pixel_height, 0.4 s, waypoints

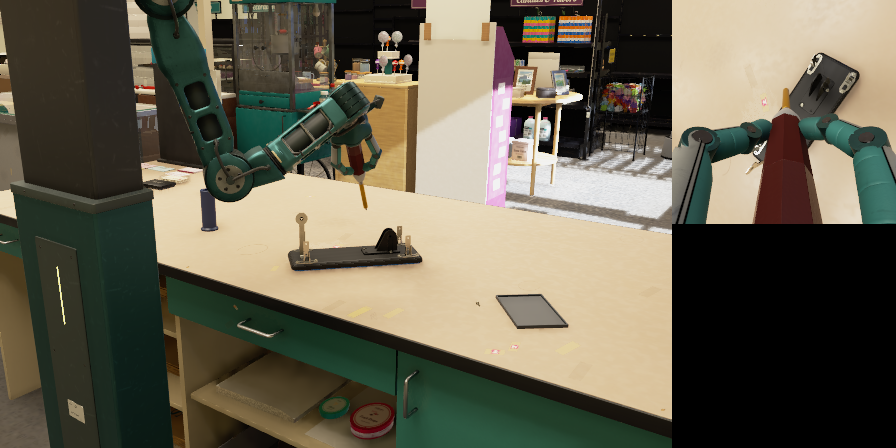R 42 302 1477, 15 83 54, 22 50 -84, 23, tips 0 -20 151, 20 11 151, -15 9 151. Base. Camera 543, 0 28 96, 100 1 0

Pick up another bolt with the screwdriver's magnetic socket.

R327150266470491513485t502516492i463492478m529493483 B501500500
